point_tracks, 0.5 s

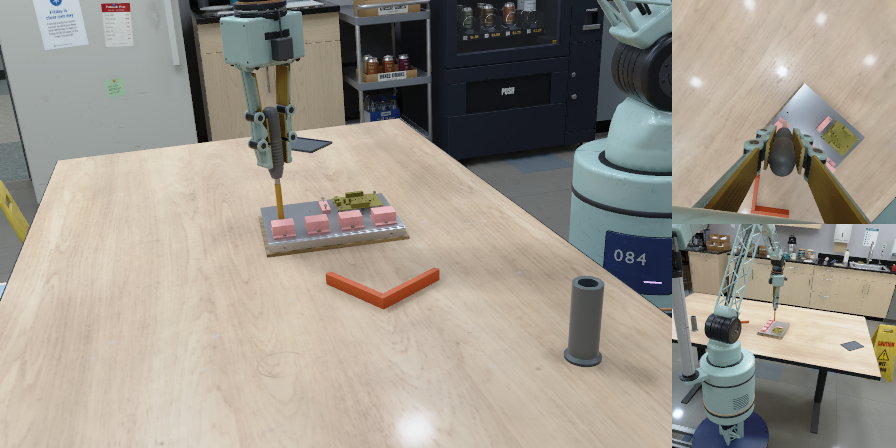R -112 -131 1327, 6 92 38, 73 -30 61, 31. Base. Camera 550, -6 -92 -38
0: (266.6, 84.5, 1.281)
1: (261.7, 154.0, 1.311)
2: (283.7, 147.3, 1.342)
base: (0.000, 0.000, 0.000)

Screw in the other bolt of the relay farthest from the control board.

0: (267.3, 89.1, 1.285)
1: (269.2, 156.3, 1.324)
2: (278.0, 153.6, 1.337)
